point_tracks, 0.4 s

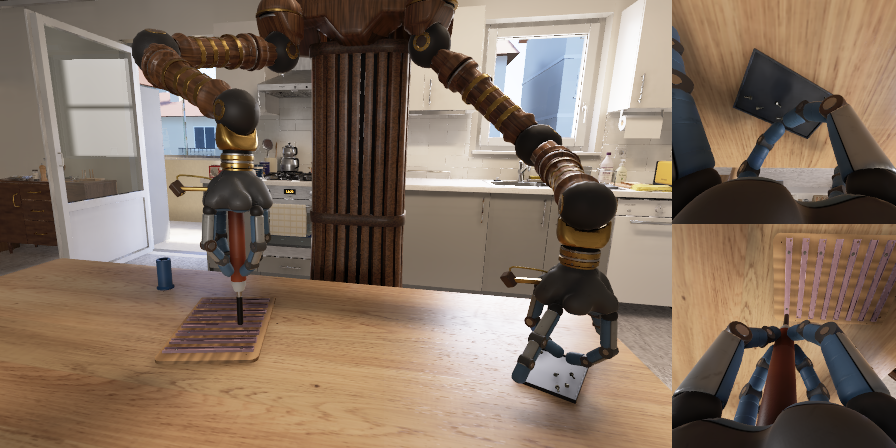R -187 79 722, -3 99 15, 66 -9 75, 22, tips 0 -20 179, 21 -1 178, 1 21 177, -21 1 177. L 416 246 691, -1 98 20, -55 -17 82, 5, tips 0 12 163, 145 0 158, 0 -12 163, -146 0 157. Base. Camera 408, 1 -98 -20
0: (236.6, 201.6, 0.704)
1: (227.4, 266.3, 0.706)
2: (246.1, 262.5, 0.738)
3: (0.000, -0.020, 0.179)
4: (0.021, -0.001, 0.178)
5: (0.001, 0.021, 0.177)
6: (-0.021, 0.001, 0.177)
10: (572.2, 295.8, 0.667)
11: (556.3, 354.7, 0.701)
12: (570.3, 361.0, 0.681)
13: (0.000, 0.012, 0.163)
14: (0.145, 0.000, 0.158)
15: (0.000, -0.012, 0.163)
16: (-0.146, 0.000, 0.157)
base: (0.000, 0.000, 0.000)

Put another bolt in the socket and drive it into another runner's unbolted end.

0: (236.7, 201.3, 0.704)
1: (230.9, 265.4, 0.712)
2: (242.9, 263.0, 0.732)
3: (0.000, 0.010, 0.159)
4: (-0.021, 0.000, 0.147)
5: (0.000, -0.018, 0.149)
6: (0.017, 0.000, 0.148)
10: (570.9, 297.8, 0.668)
11: (554.9, 356.8, 0.701)
12: (568.8, 363.1, 0.681)
14: (0.146, 0.000, 0.158)
15: (0.000, -0.012, 0.162)
